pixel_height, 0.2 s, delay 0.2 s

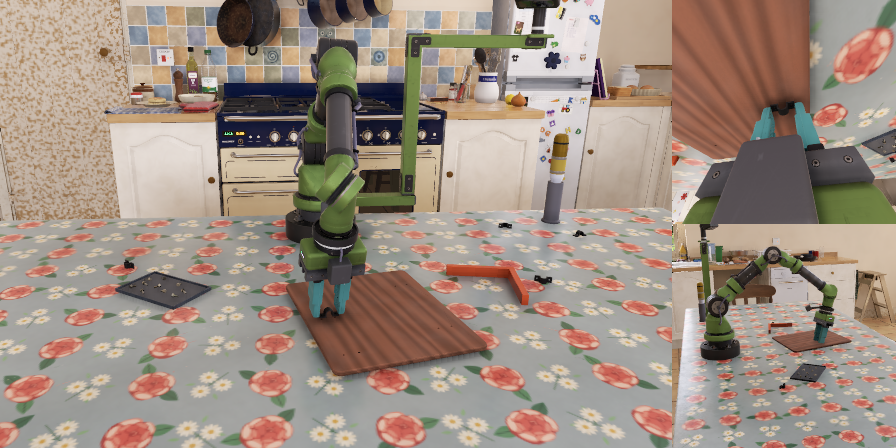R -11 403 815, -9 97 24, -95 0 -31, 32. Camera 433, 0 31 95, 100 -1 0

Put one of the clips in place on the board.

R326306027500500500491
